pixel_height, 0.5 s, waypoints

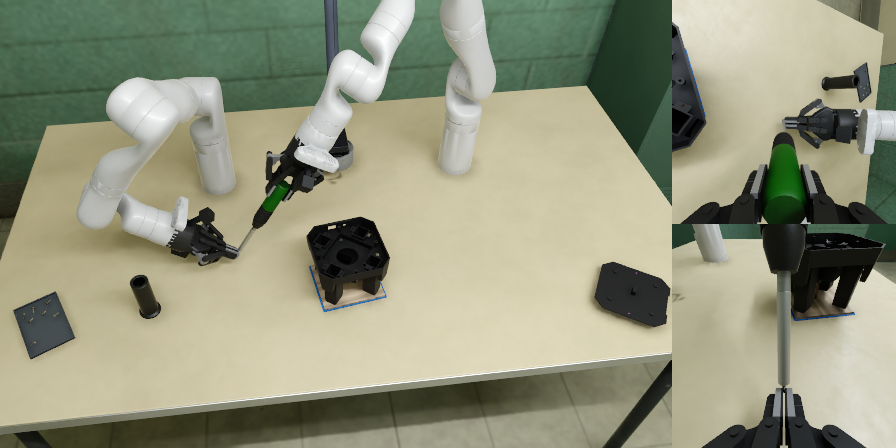R -259 1065 910, 80 60 9, 11 0 -99, 2. L -124 879 925, -51 86 -6, -85 -52 -10, 31. Camera 1121, 0 73 68, 100 1 0

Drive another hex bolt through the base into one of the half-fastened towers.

R227250060499500511498 L279188243485525498490
